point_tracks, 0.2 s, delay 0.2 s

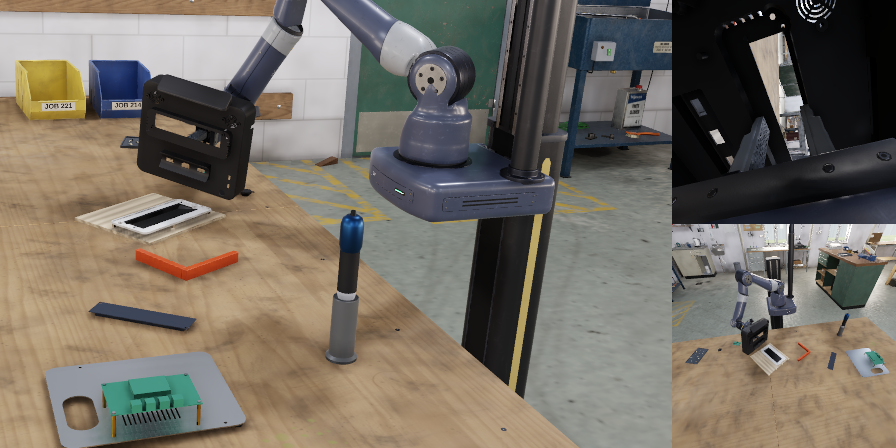R -303 -193 1965, -34 39 -86, 18 -87 -46, 37. Base. Camera 664, 8 -94 -33
0: (215.1, 113.5, 2.068)
1: (187.7, 142.6, 1.978)
2: (190.6, 117.5, 1.952)
base: (0.000, 0.000, 0.000)

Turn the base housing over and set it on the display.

0: (201.2, 101.2, 2.044)
1: (182.7, 147.0, 1.980)
2: (188.3, 119.5, 1.930)
